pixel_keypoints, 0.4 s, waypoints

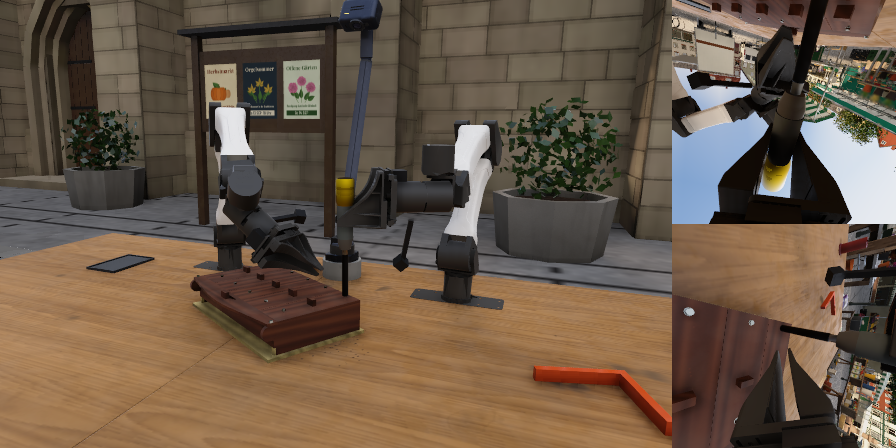R -38 84 907, 71 67 -21, 59 -73 -34, 12. L 12 -5 870, -100 1 -8, 8 21 -97, 29. Camera 368, 1 -98 -19

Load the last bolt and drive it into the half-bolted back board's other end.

R436501500474574500484556500 L570494500507499503504491497
